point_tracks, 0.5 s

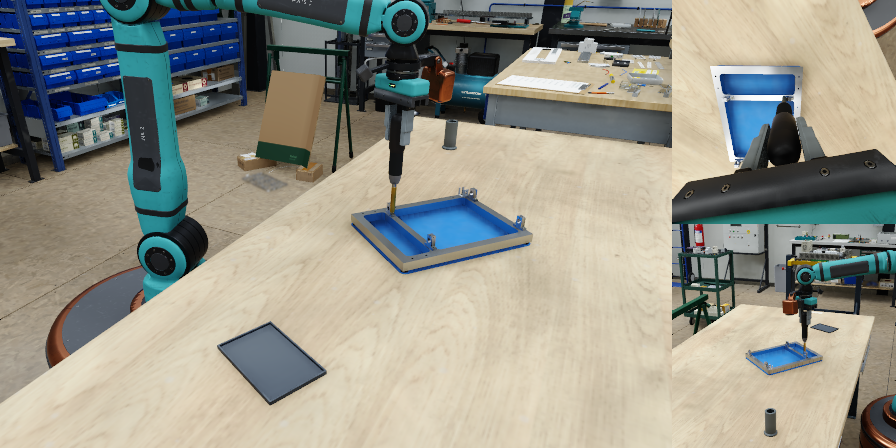R 127 -181 1067, -2 90 44, -60 -36 72, 35. Base. Camera 518, 0 -90 -44
0: (401.0, 76.3, 1.014)
1: (405.7, 138.9, 1.047)
2: (387.7, 132.6, 1.086)
base: (0.000, 0.000, 0.000)

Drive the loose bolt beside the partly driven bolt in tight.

0: (402.7, 74.8, 1.014)
1: (402.0, 135.4, 1.060)
2: (395.4, 133.1, 1.074)
